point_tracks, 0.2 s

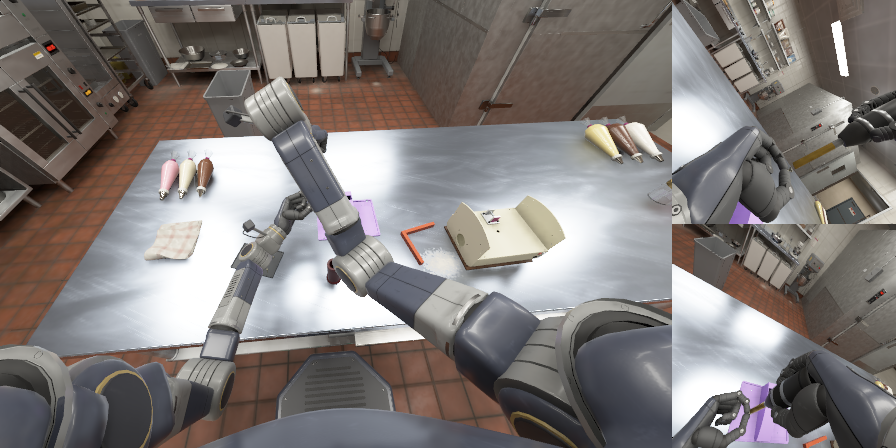R -76 -152 568, 1 54 84, 22 -82 52, 27, tips 14 27 124, 23 68 125, 6 69 125, -10 43 56, -22 42 51. L -68 -74 681, 94 -35 -2, 28 77 -57, 0, tips 18 -38 106, 19 -51 108, 7 -45 65, -10 -42 57, -21 -41 52. Base. Camera 675, 0 -59 -80
0: (297.8, 118.8, 0.467)
1: (302.1, 169.3, 0.555)
2: (307.4, 156.7, 0.580)
3: (0.014, 0.027, 0.124)
4: (0.023, 0.068, 0.125)
5: (0.006, 0.069, 0.125)
6: (-0.010, 0.043, 0.056)
7: (-0.022, 0.042, 0.051)
10: (275.9, 212.4, 0.684)
11: (313.4, 200.9, 0.675)
12: (311.9, 196.2, 0.687)
13: (0.018, -0.038, 0.106)
14: (0.019, -0.051, 0.108)
15: (0.007, -0.045, 0.065)
16: (-0.010, -0.042, 0.057)
17: (-0.021, -0.041, 0.052)
base: (0.000, 0.000, 0.000)

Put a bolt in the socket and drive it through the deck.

0: (297.7, 118.3, 0.466)
1: (303.0, 166.9, 0.558)
2: (306.6, 158.3, 0.575)
3: (0.019, 0.058, 0.112)
4: (0.021, 0.053, 0.120)
5: (0.006, 0.055, 0.120)
6: (-0.011, 0.043, 0.056)
7: (-0.021, 0.042, 0.051)
10: (275.4, 211.9, 0.684)
11: (312.7, 200.1, 0.674)
12: (311.3, 195.5, 0.686)
13: (0.018, -0.042, 0.103)
14: (0.020, -0.048, 0.106)
